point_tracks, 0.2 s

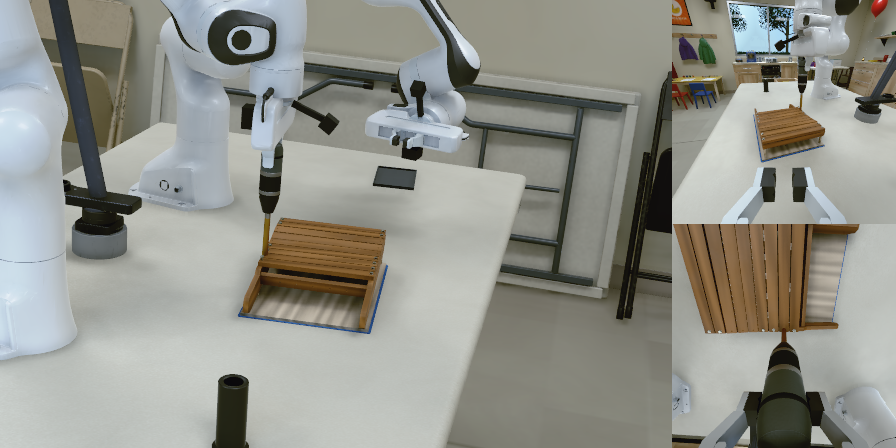R -108 -115 1793, -8 94 34, -14 33 -93, 37. L 131 -165 2127, -44 34 -83, -89 -22 39, 14. Camera 751, 8 -94 -34
0: (275.0, 84.7, 1.752)
1: (274.0, 150.2, 1.819)
2: (267.5, 159.2, 1.767)
10: (423.3, 124.9, 2.227)
11: (393.1, 138.9, 2.134)
12: (408.6, 142.1, 2.120)

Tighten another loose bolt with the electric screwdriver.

0: (274.7, 84.7, 1.752)
1: (272.0, 152.9, 1.803)
2: (269.6, 156.4, 1.783)
